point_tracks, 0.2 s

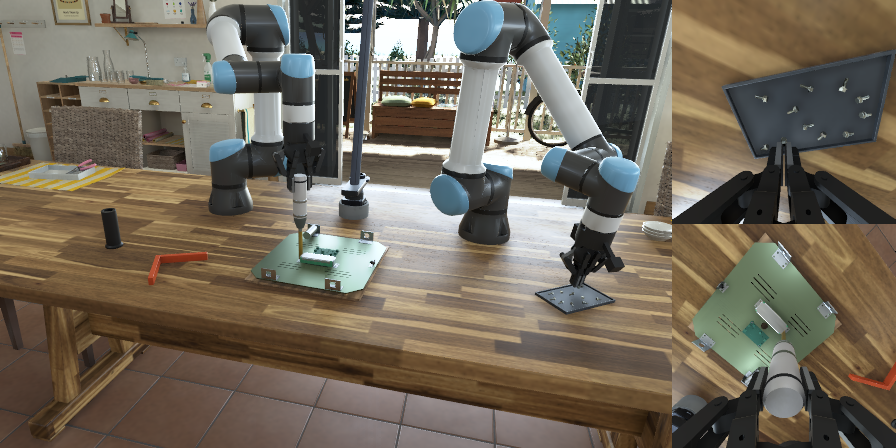R -90 -105 1225, -1 93 36, -88 16 -44, 35. L 575 126 1176, -4 84 54, -98 6 -17, 2. Camera 1338, 1 -93 -37
0: (297.9, 131.9, 1.182)
1: (308.7, 179.1, 1.237)
2: (288.2, 181.8, 1.213)
10: (593.7, 234.1, 1.111)
11: (573.1, 276.4, 1.174)
12: (581.3, 275.6, 1.178)

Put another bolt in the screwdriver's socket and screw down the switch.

0: (298.0, 131.9, 1.182)
1: (306.5, 179.4, 1.235)
2: (290.5, 181.5, 1.216)
10: (593.7, 234.1, 1.111)
11: (573.5, 276.3, 1.174)
12: (581.0, 275.7, 1.178)
